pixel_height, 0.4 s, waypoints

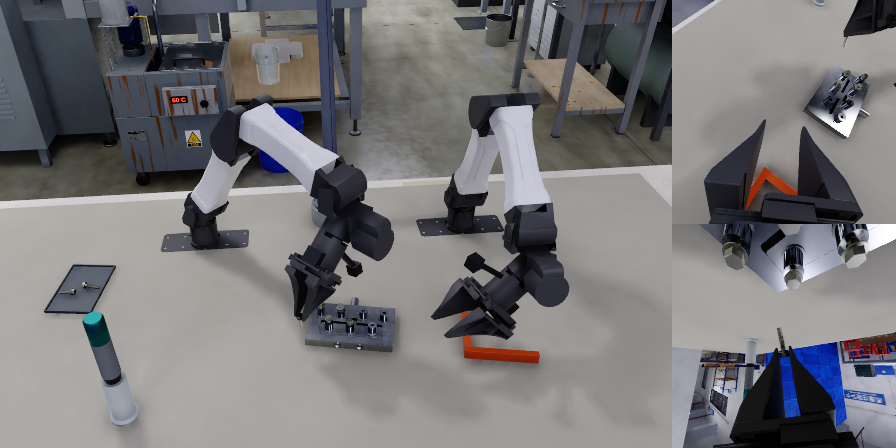R -70 753 786, -49 68 -55, 82 15 -55, 14. L 178 757 762, -72 64 -27, -34 1 94, 45. Camera 847, -1 58 81, 100 1 0

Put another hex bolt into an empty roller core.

R358300092478480498497 L443322090500500500500
